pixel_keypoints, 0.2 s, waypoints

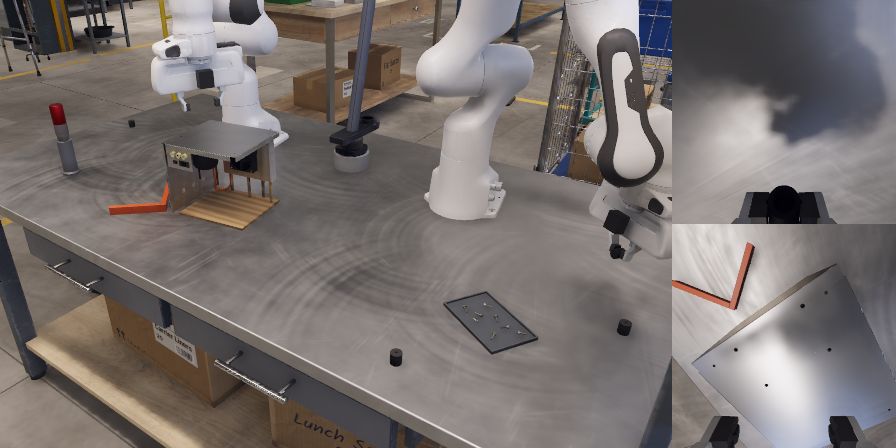R -300 -271 1298, 0 88 48, 87 -24 44, 60. L 564 53 1147, -16 89 43, 30 46 -84, 19. Camera 1408, 0 -88 -48

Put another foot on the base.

R351229502345313507370308498 L800456493778541502771533488
